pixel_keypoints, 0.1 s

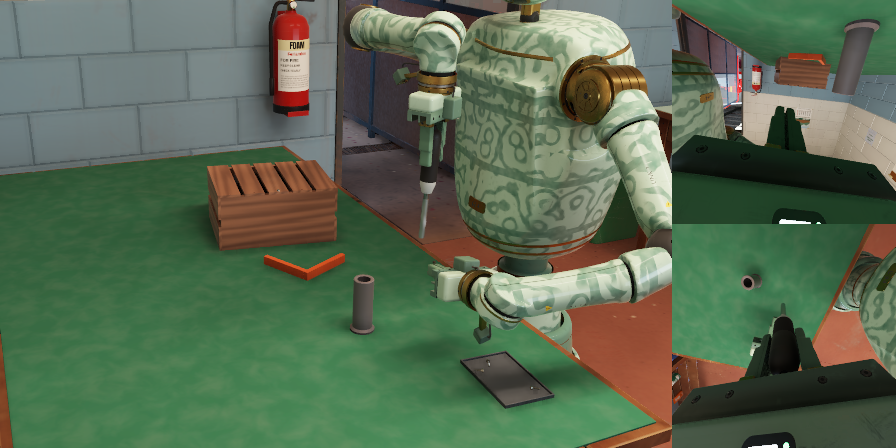R 172 -121 1388, -2 93 37, 58 -29 76, 31. L 184 86 1414, -41 -18 90, -91 3 -41, 2. Base. Camera 741, 2 -93 -37

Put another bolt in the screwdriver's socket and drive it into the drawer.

R598299500591399508596396491 L627589516585555511597552512
